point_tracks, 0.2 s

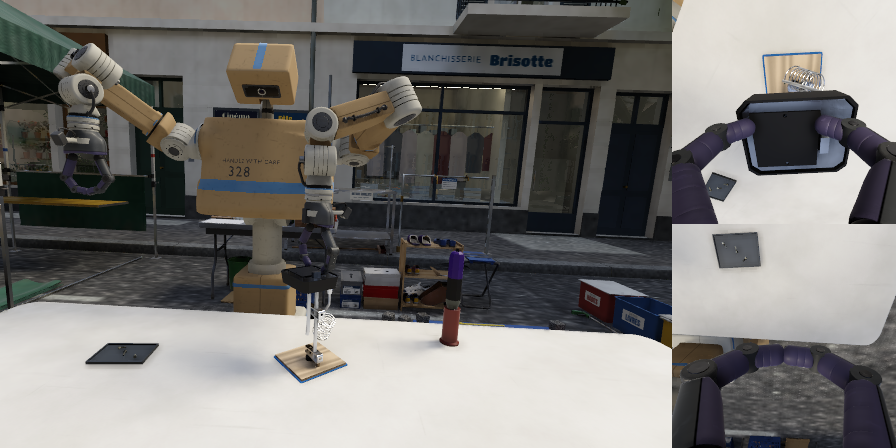R -577 -65 789, -4 99 14, -100 -4 1, 0, tips 0 -7 129, 0 6 129. L -45 98 752, -5 99 11, 60 12 -79, 50, tips 0 34 136, 0 -32 136. Base. Camera 409, 4 -99 -14
0: (83.9, 142.4, 0.772)
1: (91.6, 195.3, 0.789)
2: (83.0, 195.0, 0.789)
3: (0.000, -0.007, 0.129)
4: (0.000, 0.006, 0.129)
10: (316.9, 213.3, 0.738)
11: (323.8, 270.7, 0.724)
12: (306.3, 263.7, 0.780)
13: (0.000, 0.034, 0.136)
14: (0.000, -0.032, 0.136)
base: (0.000, 0.000, 0.000)

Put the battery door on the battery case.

0: (83.9, 142.4, 0.772)
1: (91.6, 195.3, 0.789)
2: (83.1, 195.0, 0.789)
3: (0.000, -0.004, 0.127)
4: (0.000, 0.002, 0.127)
10: (316.9, 213.3, 0.738)
11: (323.6, 270.7, 0.725)
12: (306.4, 263.8, 0.779)
13: (0.000, 0.035, 0.138)
14: (0.000, -0.033, 0.138)
